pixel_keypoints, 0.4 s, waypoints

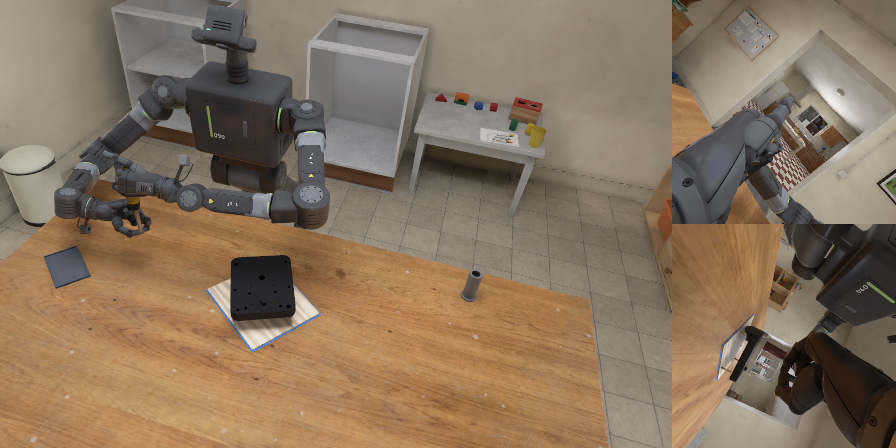R -537 25 1409, 71 62 -35, 68 -44 59, 0, tips 18 40 106, 19 52 108, 6 45 63, -10 43 56, -22 42 51. L -565 -166 1311, -66 -59 47, 70 -26 66, 0, tips 65 -95 79, 21 -34 64, 6 -30 59, -11 -27 54, -29 -43 71. Base. Camera 1126, 7 -76 -65

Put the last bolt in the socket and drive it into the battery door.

R283475497305514500312510500t502516487i503485490r500500500l500500500 L304441499288402502278405498t498500500i500499498m500497499r500498496l500500498
